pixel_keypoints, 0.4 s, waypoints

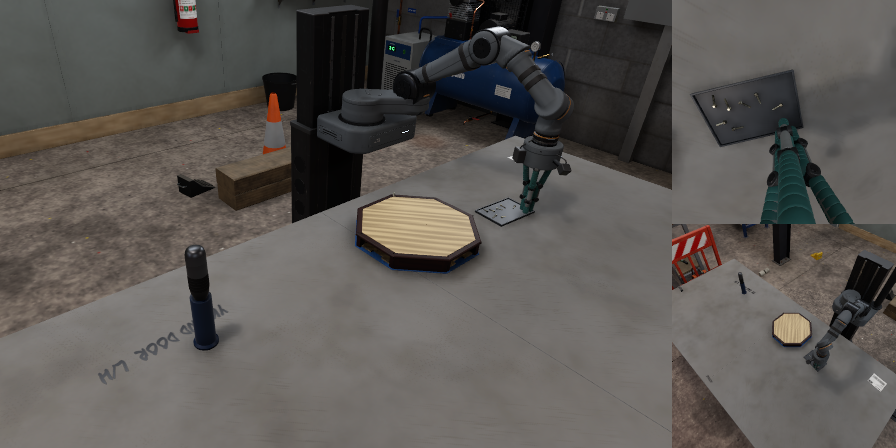R 542 -47 1449, -4 85 52, 42 -46 78, 7. Base. Camera 715, 4 -85 -52

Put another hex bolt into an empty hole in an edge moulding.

R698417500687476503689472498
